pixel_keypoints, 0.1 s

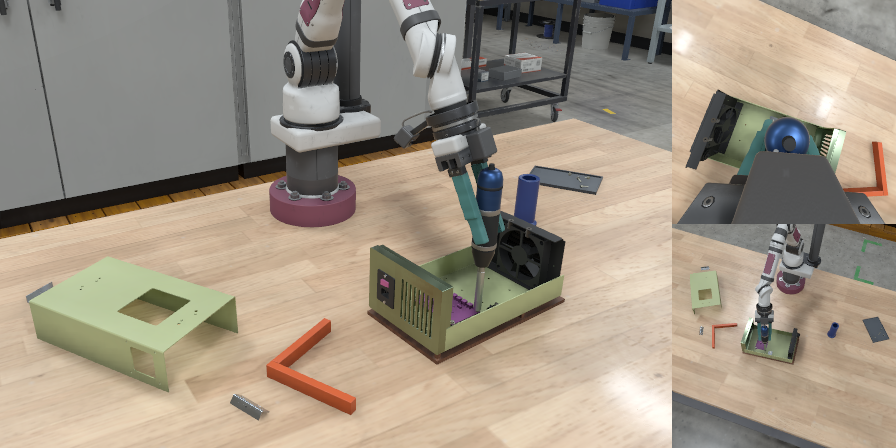R 207 7 951, 32 93 16, -65 34 -68, 34. Camera 583, 0 -90 -44

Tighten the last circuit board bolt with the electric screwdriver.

R624387502654506490646515514
